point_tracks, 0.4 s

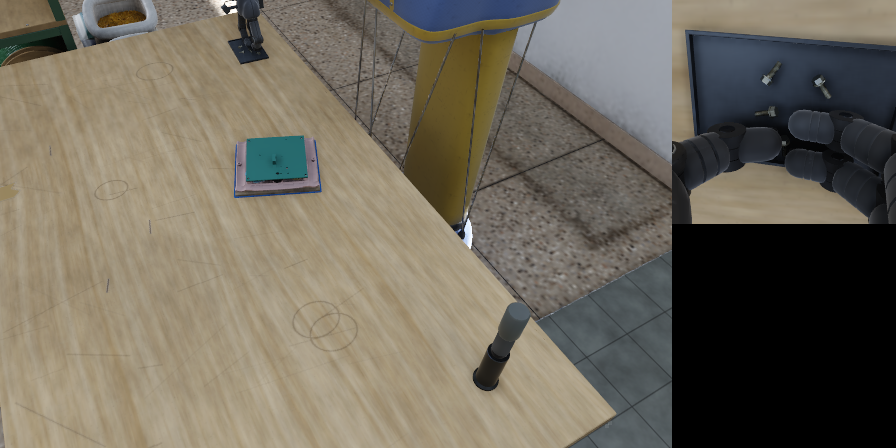R -271 -586 1755, 4 74 67, -42 -60 69, 3, tips 0 -13 158, 15 12 160, -15 12 160. Base. Camera 1696, 1 -66 -75
0: (247.7, 9.8, 1.674)
1: (254.3, 47.6, 1.747)
2: (252.2, 45.0, 1.763)
3: (0.000, -0.013, 0.158)
4: (0.015, 0.012, 0.160)
5: (-0.015, 0.012, 0.160)
base: (0.000, 0.000, 0.000)

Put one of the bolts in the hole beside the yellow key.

0: (248.0, 10.3, 1.675)
1: (254.5, 47.9, 1.749)
2: (252.6, 45.7, 1.763)
3: (0.000, -0.009, 0.158)
4: (0.015, 0.007, 0.160)
5: (-0.015, 0.007, 0.160)
